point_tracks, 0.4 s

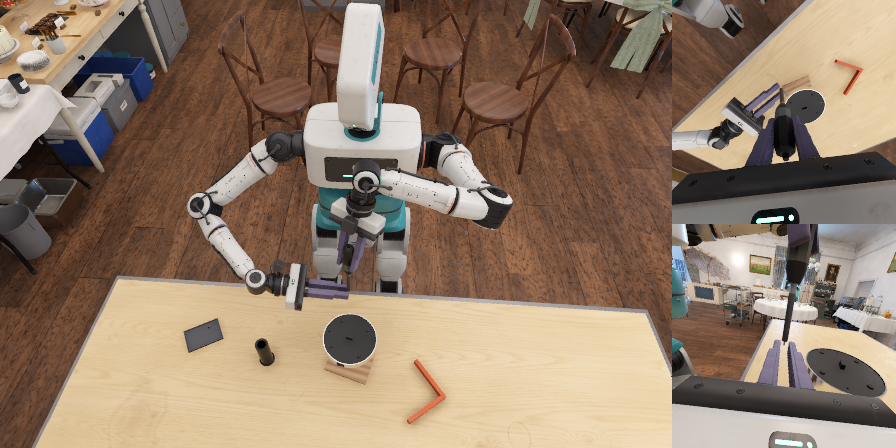R 26 197 1208, 99 11 1, -8 77 -63, 14. L 30 101 1082, -15 80 58, 83 42 -37, 30. Base. Camera 2026, -3 -63 -77
0: (302.9, 286.3, 1.207)
1: (344.4, 285.8, 1.219)
2: (343.6, 296.1, 1.197)
10: (354.6, 224.8, 1.013)
11: (354.6, 266.1, 1.073)
12: (338.6, 257.4, 1.092)
base: (0.000, 0.000, 0.000)

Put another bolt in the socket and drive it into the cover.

0: (299.4, 285.7, 1.205)
1: (341.0, 285.2, 1.217)
2: (340.1, 295.5, 1.195)
10: (354.7, 219.3, 0.998)
11: (349.8, 258.8, 1.064)
12: (343.3, 255.3, 1.071)
